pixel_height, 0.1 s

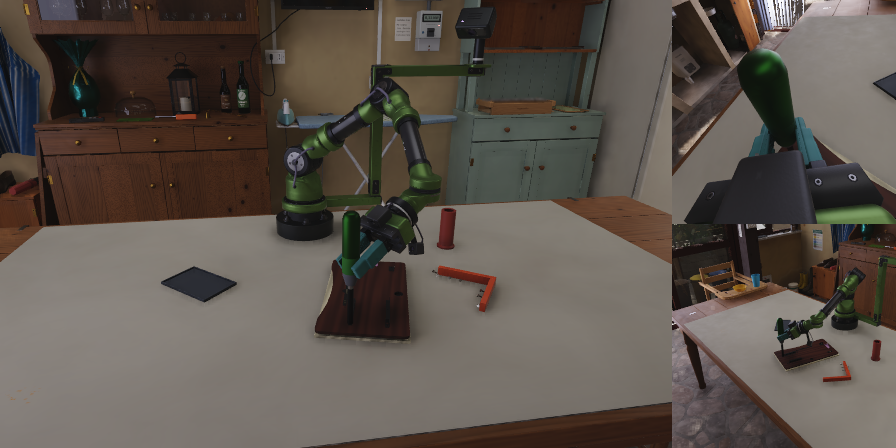R 28 367 740, -67 51 -54, -63 -1 78, 32. Camera 507, 0 36 93, 100 0 0

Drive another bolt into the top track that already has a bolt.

R352265140502500501490
